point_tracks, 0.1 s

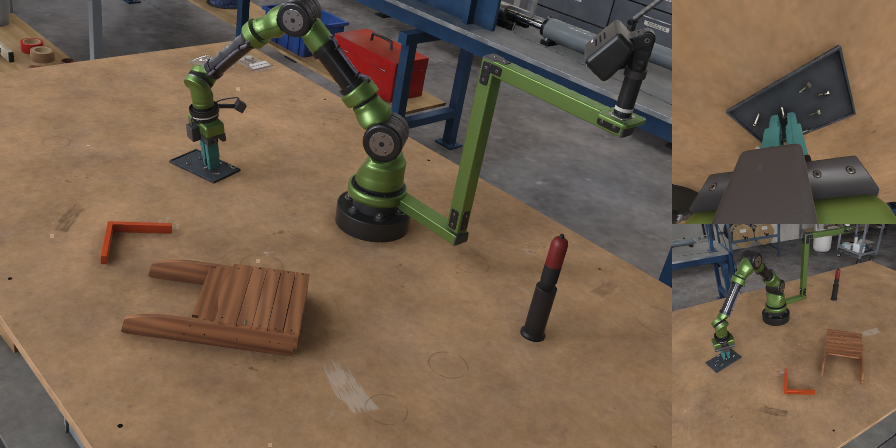R -302 -151 1995, 3 80 60, -57 -48 67, 11. Camera 1696, 11 -85 -51
0: (204.4, 117.4, 1.923)
1: (213.6, 163.6, 1.984)
2: (207.6, 158.2, 2.005)

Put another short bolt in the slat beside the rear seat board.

0: (204.4, 118.2, 1.924)
1: (213.5, 164.3, 1.985)
2: (207.5, 158.9, 2.006)
